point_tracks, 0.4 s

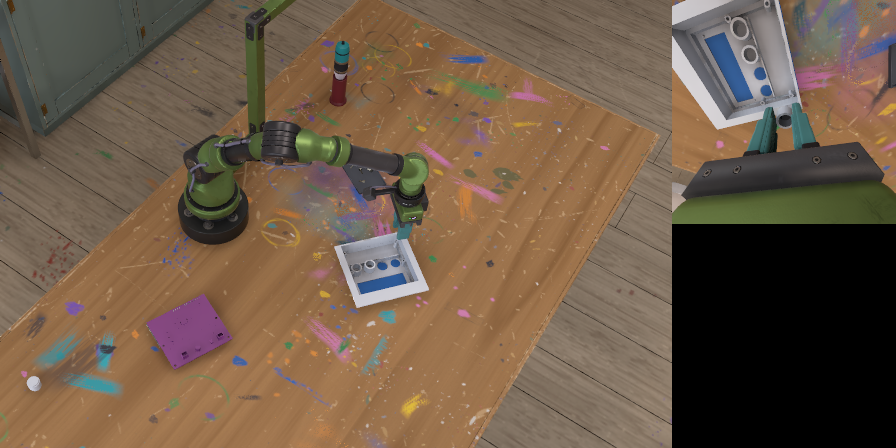R 152 11 1931, -6 59 81, -21 -80 56, 24. Camera 1657, 6 -58 -81
0: (407.0, 196.4, 1.834)
1: (402.8, 235.4, 1.919)
2: (397.9, 220.3, 1.944)

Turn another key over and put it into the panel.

0: (399.9, 220.3, 1.840)
1: (396.1, 257.1, 1.926)
2: (390.6, 243.8, 1.947)
